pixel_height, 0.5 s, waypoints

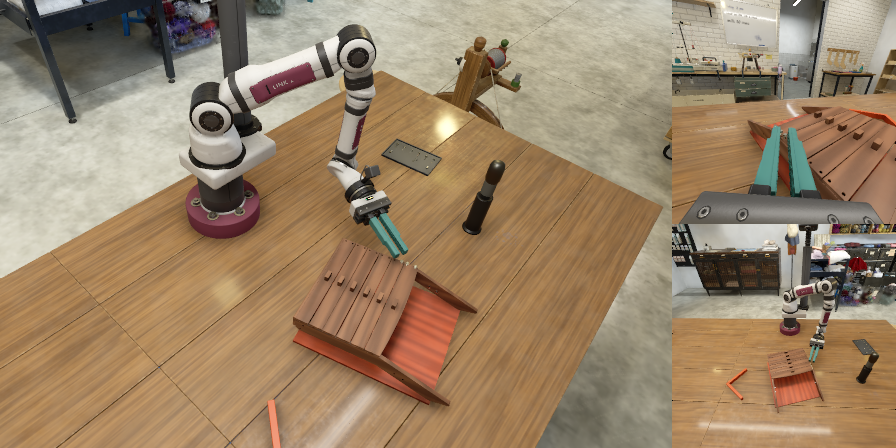R 192 733 641, 49 18 -86, -87 4 -49, 10. Camera 829, 6 72 69, 100 -8 0

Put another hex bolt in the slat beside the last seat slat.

R400223099523531445500
